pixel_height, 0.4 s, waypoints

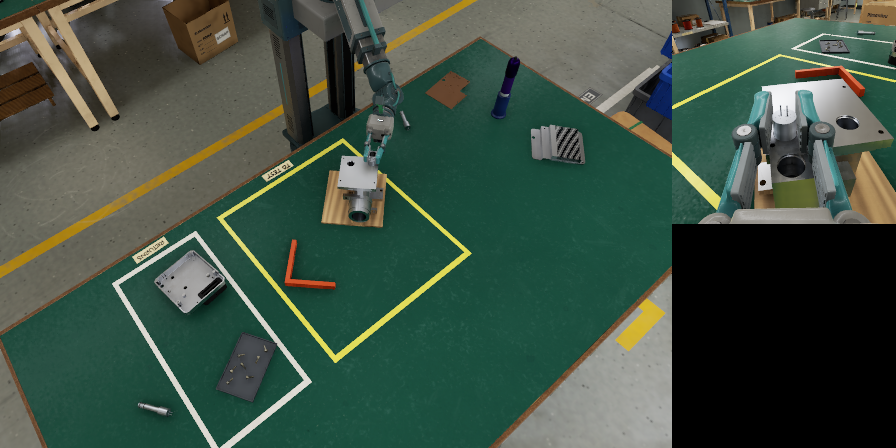R 51 1045 899, -24 1 -97, -97 0 24, 18. Base. Camera 1185, -4 84 55, 100 5 0

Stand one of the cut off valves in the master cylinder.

R370156138500500500482 B500500500
